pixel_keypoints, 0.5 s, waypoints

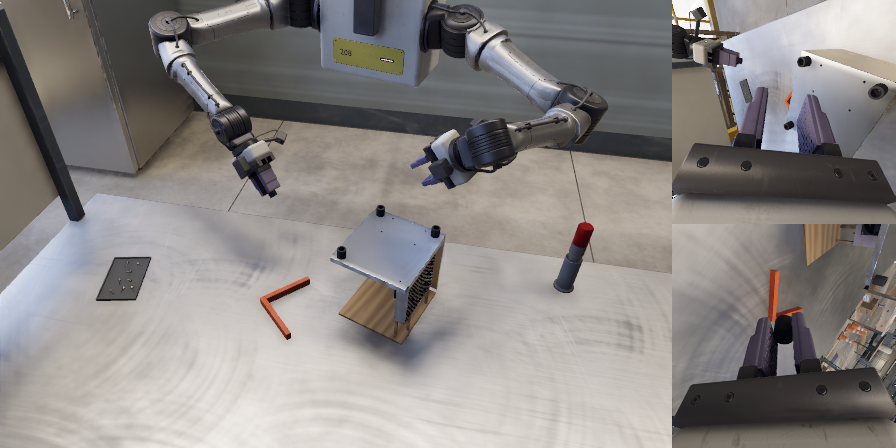R -163 -89 1290, 50 86 9, 60 -27 -75, 19. L 183 -110 1086, -52 18 83, 56 81 17, 33. Base. Camera 960, -1 -77 -64

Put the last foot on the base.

R448353479479410440481401449 L617409516574419513568380497 B500500500
